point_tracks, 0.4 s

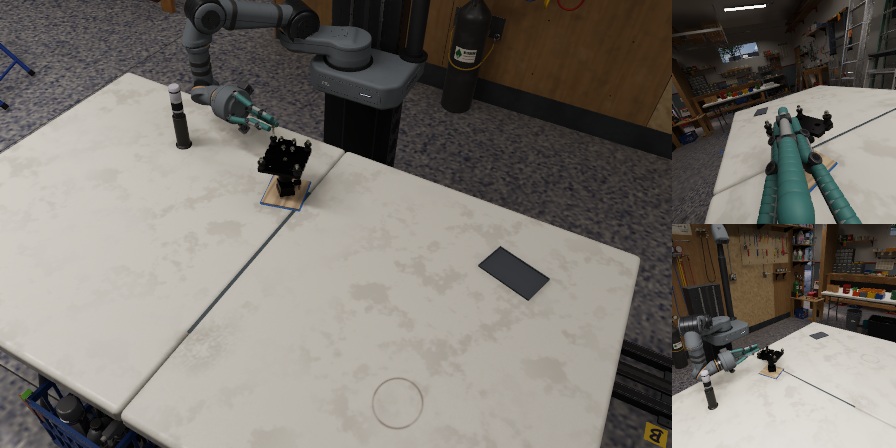R -175 -268 1551, 71 41 -57, -64 4 -76, 14. Base. Camera 1098, 4 -71 -71
0: (241.1, 108.3, 1.619)
1: (273.6, 122.5, 1.564)
2: (264.1, 121.4, 1.537)
base: (0.000, 0.000, 0.000)

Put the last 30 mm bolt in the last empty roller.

0: (241.0, 109.2, 1.620)
1: (271.6, 123.4, 1.559)
2: (266.0, 122.9, 1.544)
